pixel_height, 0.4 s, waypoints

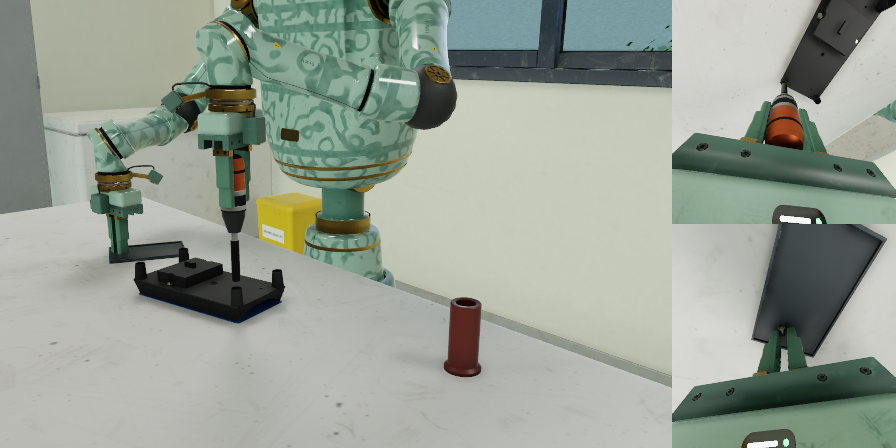R -433 378 1255, 0 100 0, 79 0 -62, 10. L -145 199 917, 0 100 -1, 32 1 95, 36. Base. Camera 395, 0 25 97, 100 0 0

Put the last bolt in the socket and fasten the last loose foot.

R119247015500500500500 L234194197500500500490
